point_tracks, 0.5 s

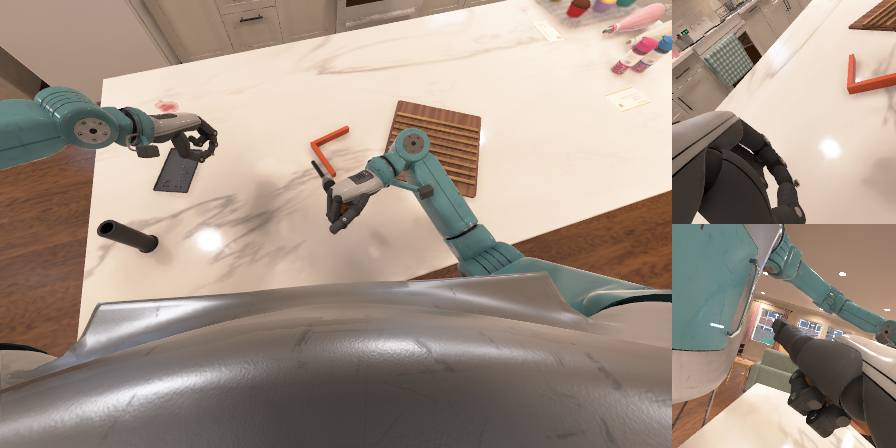R -7 17 451, -38 84 39, -79 -8 -61, 0, tips 67 94 79, 22 38 63, 5 34 56. L -300 -168 540, 18 40 90, -35 88 -32, 0, tips 18 -39 106, 20 -51 108, 6 -44 67. Base. Head -4 68. Camera 550, 0 -38 -93
0: (356.9, 176.5, 0.404)
1: (335.6, 231.5, 0.457)
2: (327.7, 231.0, 0.445)
3: (0.067, 0.094, 0.079)
4: (0.022, 0.038, 0.063)
5: (0.005, 0.034, 0.056)
10: (168.3, 111.0, 0.432)
11: (208.4, 156.4, 0.537)
12: (212.7, 149.9, 0.543)
13: (0.018, -0.039, 0.106)
14: (0.020, -0.051, 0.108)
15: (0.006, -0.044, 0.067)
base: (0.000, 0.000, 0.000)
head: (-0.068, 1.186)

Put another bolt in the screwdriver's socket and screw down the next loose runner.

0: (341.2, 232.4, 0.418)
1: (328.5, 275.7, 0.485)
2: (322.0, 279.4, 0.470)
3: (0.063, 0.096, 0.079)
4: (0.023, 0.040, 0.059)
5: (0.005, 0.039, 0.055)
10: (194.9, 122.4, 0.440)
11: (229.4, 167.7, 0.540)
12: (235.1, 161.8, 0.546)
13: (0.019, -0.041, 0.105)
14: (0.020, -0.047, 0.105)
15: (0.006, -0.044, 0.066)
